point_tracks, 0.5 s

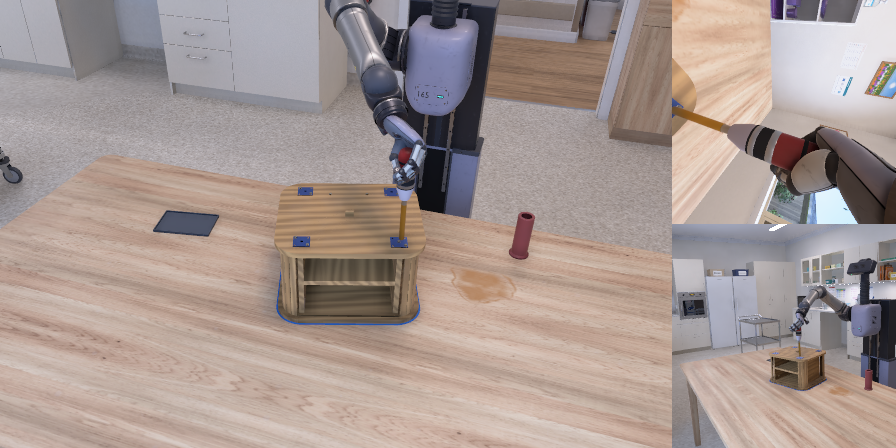R 114 -80 1117, -33 92 -19, 88 23 -42, 0, tips 11 41 101, 17 40 102, 2 39 102, -10 40 102. Base. Camera 912, 1 -83 -56
0: (418.3, 119.9, 1.139)
1: (393.0, 177.9, 1.121)
2: (403.2, 180.1, 1.113)
3: (0.011, 0.041, 0.101)
4: (0.017, 0.040, 0.102)
5: (0.002, 0.039, 0.102)
6: (-0.010, 0.040, 0.102)
base: (0.000, 0.000, 0.000)

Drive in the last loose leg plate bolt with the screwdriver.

0: (416.4, 120.8, 1.151)
1: (391.3, 177.7, 1.130)
2: (401.4, 179.8, 1.122)
3: (0.024, 0.067, 0.084)
4: (0.016, 0.018, 0.088)
5: (0.005, 0.033, 0.099)
